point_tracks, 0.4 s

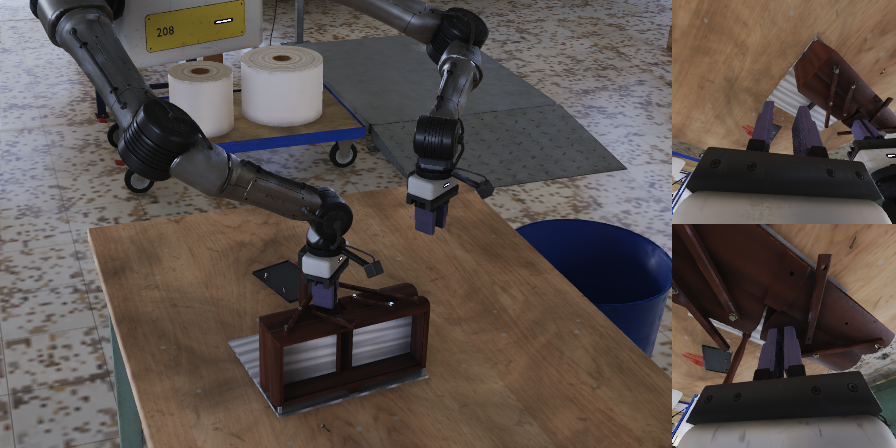R -20 134 1892, -2 88 47, -38 43 -82, 6. L 176 -2 1945, -2 88 47, -62 35 -70, 26. Base. Camera 1174, 2 -89 -46
0: (325.2, 238.8, 1.836)
1: (326.8, 293.4, 1.903)
2: (321.2, 300.4, 1.881)
10: (433.9, 163.1, 1.889)
11: (422.6, 226.2, 1.929)
12: (436.3, 217.5, 1.961)
base: (0.000, 0.000, 0.000)

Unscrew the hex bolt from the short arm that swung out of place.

0: (325.8, 239.1, 1.837)
1: (327.6, 291.8, 1.910)
2: (321.7, 303.3, 1.875)
10: (434.3, 162.8, 1.889)
11: (422.9, 226.0, 1.929)
12: (436.7, 217.3, 1.961)
base: (0.000, 0.000, 0.001)
